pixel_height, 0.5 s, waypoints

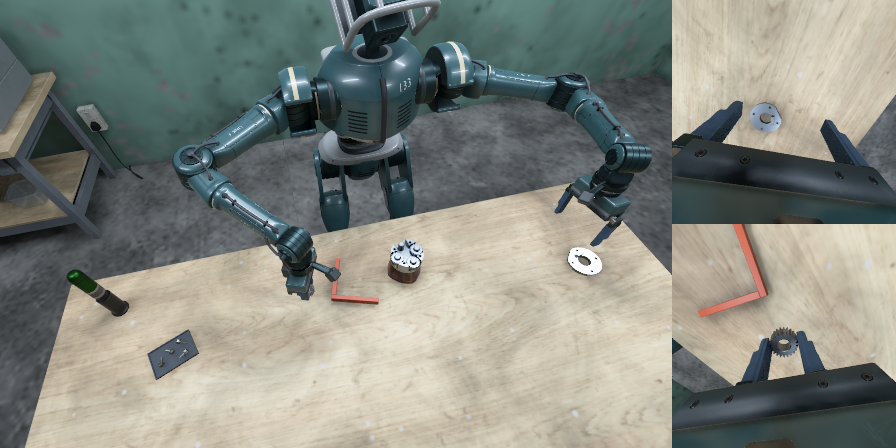R -119 806 397, 0 100 0, -17 0 -99, 36. L 582 738 525, -5 99 -11, -33 9 94, 110. Base. Camera 907, -4 80 60, 100 5 0

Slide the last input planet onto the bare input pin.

R352261123500467500464 L594243095508571492500 B500500500
